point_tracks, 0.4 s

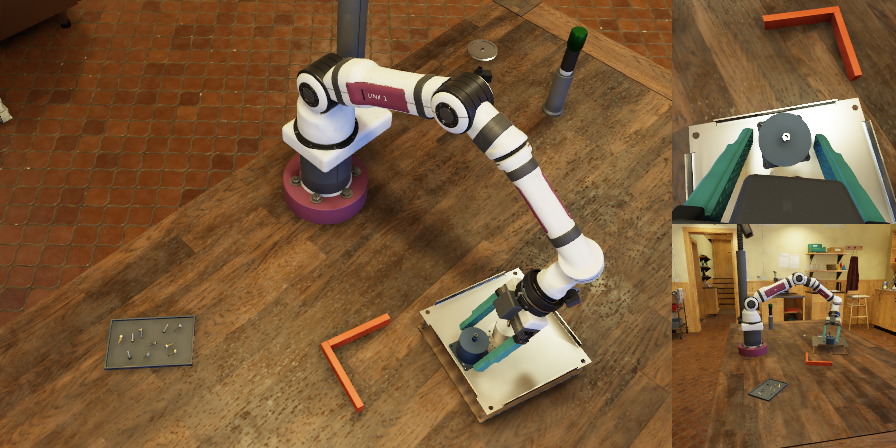R 227 198 1173, -51 60 62, -20 -78 59, 64. Camera 1880, 2 -61 -79
0: (522.7, 304.9, 1.099)
1: (481.9, 366.7, 1.149)
2: (465.8, 321.4, 1.198)

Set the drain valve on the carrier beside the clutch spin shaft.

0: (524.5, 302.9, 1.095)
1: (483.5, 365.0, 1.145)
2: (467.2, 319.6, 1.194)
